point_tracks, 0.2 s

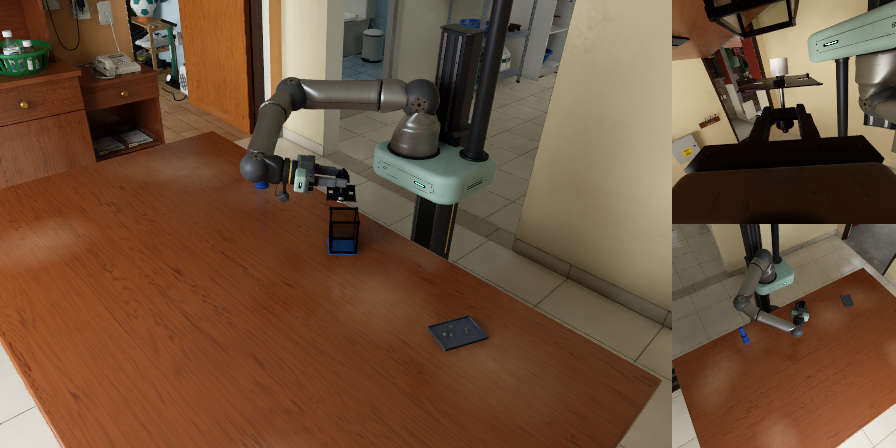R 16 -119 1393, 99 11 10, -1 -62 78, 35. Base. Camera 848, 4 -85 -53
0: (294.7, 171.4, 1.381)
1: (341.3, 183.1, 1.372)
2: (340.8, 171.2, 1.415)
base: (0.000, 0.000, 0.000)

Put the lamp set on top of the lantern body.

0: (297.0, 177.0, 1.388)
1: (343.7, 185.2, 1.379)
2: (343.0, 176.9, 1.417)
